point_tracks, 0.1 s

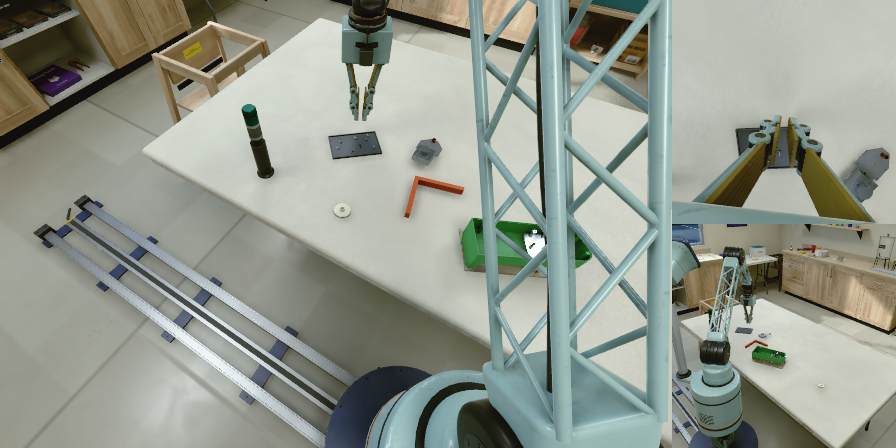R 73 -334 931, 0 57 82, 100 2 -2, 12. Base. Head 2 57. Camera 664, 0 -55 -84
0: (362.6, 71.1, 0.832)
1: (354.3, 110.1, 0.931)
2: (365.0, 110.3, 0.931)
base: (0.000, 0.000, 0.000)
head: (0.043, 0.989)

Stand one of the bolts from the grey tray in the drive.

0: (358.4, 70.9, 0.833)
1: (350.3, 109.4, 0.933)
2: (361.0, 109.6, 0.933)
